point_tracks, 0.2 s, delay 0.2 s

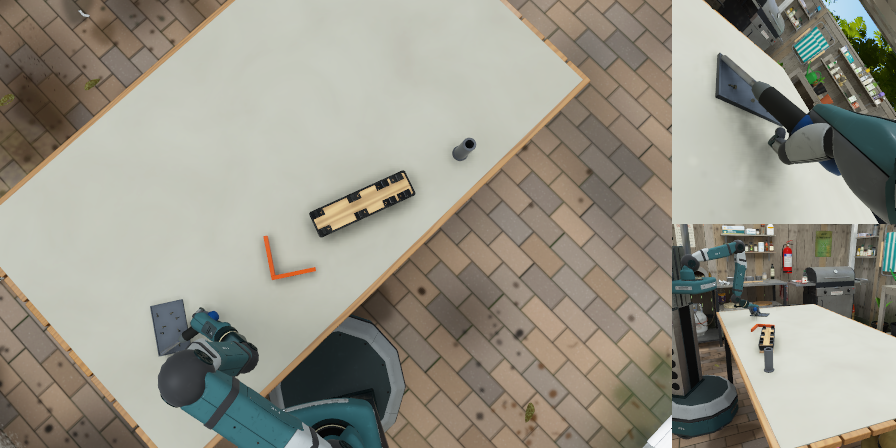R -374 260 1351, -17 -20 96, -86 -45 -25, 0, tips 36 62 103, 20 35 71, 5 35 70. Base. Camera 1386, 1 -11 -99
0: (202.1, 329.8, 1.235)
1: (209.5, 313.8, 1.354)
2: (203.1, 311.0, 1.349)
3: (0.036, 0.062, 0.103)
4: (0.020, 0.035, 0.071)
5: (0.005, 0.035, 0.070)
base: (0.000, 0.000, 0.000)

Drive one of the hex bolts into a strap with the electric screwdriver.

0: (201.8, 330.0, 1.238)
1: (209.4, 313.3, 1.356)
2: (203.0, 310.6, 1.351)
3: (0.034, 0.065, 0.101)
4: (0.021, 0.045, 0.057)
5: (0.006, 0.044, 0.053)
